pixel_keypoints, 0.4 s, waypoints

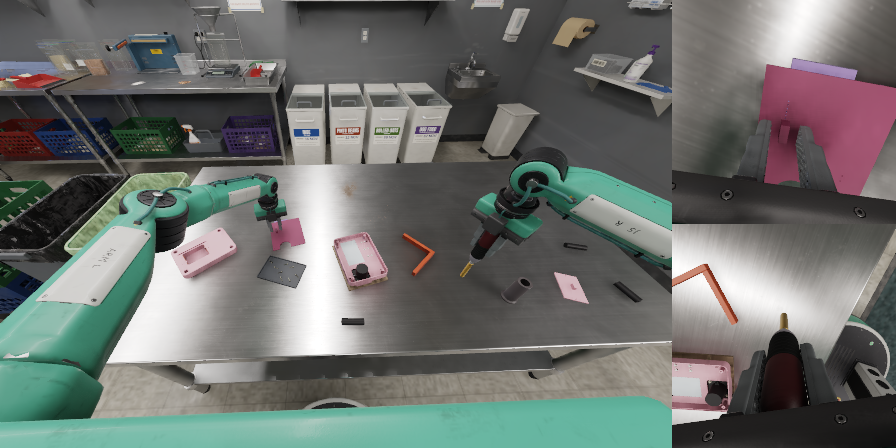R 358 54 556, 0 70 71, 53 61 -59, 30. L -242 15 922, 0 70 72, 96 -21 20, 24. Base. Camera 701, 0 -70 -72

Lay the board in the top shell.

R672477499640526488651537510 L434472506445504506434508506 B500500500
